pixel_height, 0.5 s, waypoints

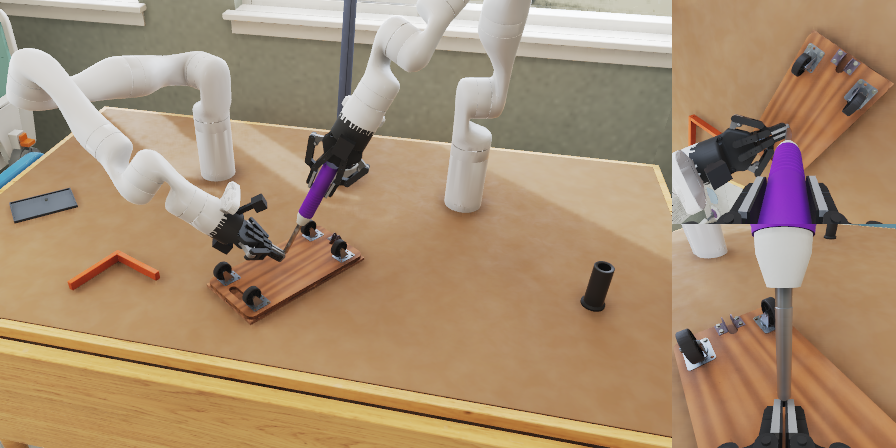R -128 809 1047, 75 65 10, 13 0 -99, 2. L -24 643 1062, -48 88 -7, 86 45 -23, 35. Camera 868, 0 57 82, 100 0 0

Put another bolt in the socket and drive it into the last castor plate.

R274249063500500499498 L322179228500500500490
